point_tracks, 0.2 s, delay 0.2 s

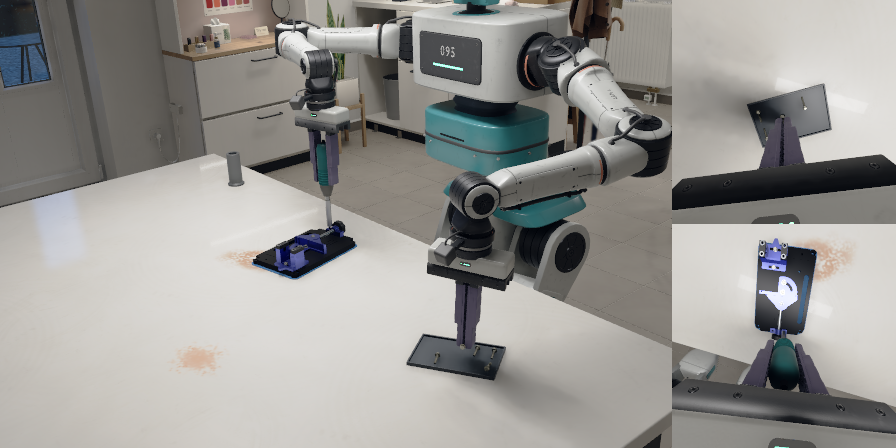R -23 -107 1691, 6 92 39, -73 -22 65, 35. L 217 190 1227, 3 90 42, -87 -18 45, 3. Base. Camera 703, -6 -92 -38
0: (321.4, 125.6, 1.644)
1: (333.8, 178.6, 1.673)
2: (316.5, 174.2, 1.709)
10: (468.7, 274.2, 1.176)
11: (458.8, 335.5, 1.232)
12: (471.7, 339.0, 1.222)
base: (0.000, 0.000, 0.000)

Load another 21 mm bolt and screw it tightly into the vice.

0: (321.6, 128.1, 1.647)
1: (332.4, 180.6, 1.678)
2: (318.2, 177.0, 1.708)
10: (450.2, 254.4, 1.209)
11: (430.8, 301.0, 1.292)
12: (438.2, 308.5, 1.280)
